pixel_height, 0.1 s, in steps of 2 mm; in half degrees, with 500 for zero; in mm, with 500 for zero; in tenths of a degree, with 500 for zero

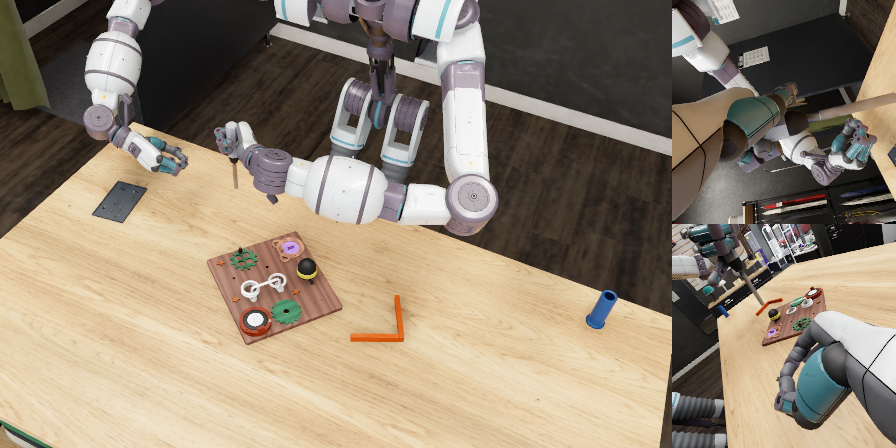R -355 1262 1425, 81 50 32, 35 4 -94, 0, tips 24 49 133, 28 64 135, 9 55 84. L -263 1075 1284, -93 29 24, -20 16 -97, 0, tips 82 -119 97, 31 -41 81, 7 -45 72. Base. Camera 2149, 4 72 69, 100 -5 0

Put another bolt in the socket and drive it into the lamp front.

R197167443506509484500t500502499i501499499m500500500 L206142537500500499500t502501501i500497497m500496496
